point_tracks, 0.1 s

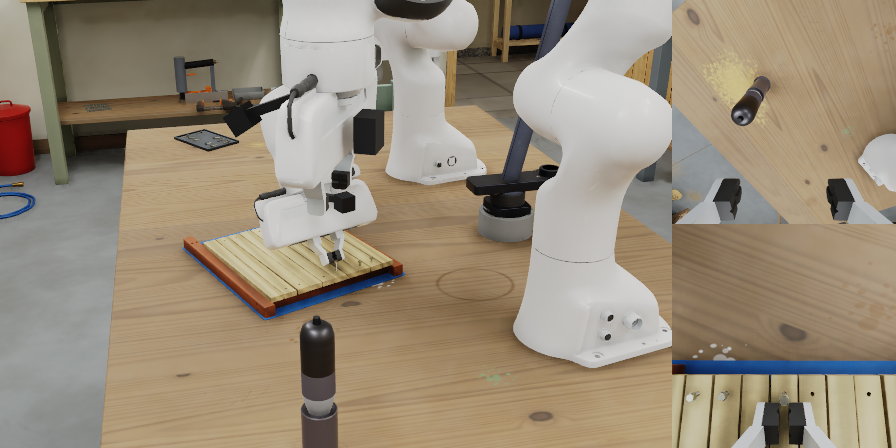R -7 51 1315, 32 94 -9, -84 23 -50, 6. L -6 -36 825, 2 92 40, 31 -38 87, 60. Camera 625, -2 -92 -40
0: (307.2, 184.7, 1.326)
1: (337.3, 252.5, 1.321)
2: (323.7, 256.6, 1.308)
10: (326.8, 69.9, 0.777)
11: (341.2, 174.5, 0.860)
12: (316.0, 201.5, 0.790)

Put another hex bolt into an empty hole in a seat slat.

0: (307.3, 186.2, 1.327)
1: (335.7, 254.4, 1.321)
2: (325.3, 257.5, 1.311)
10: (327.0, 69.9, 0.777)
11: (341.3, 174.5, 0.860)
12: (316.1, 201.5, 0.790)
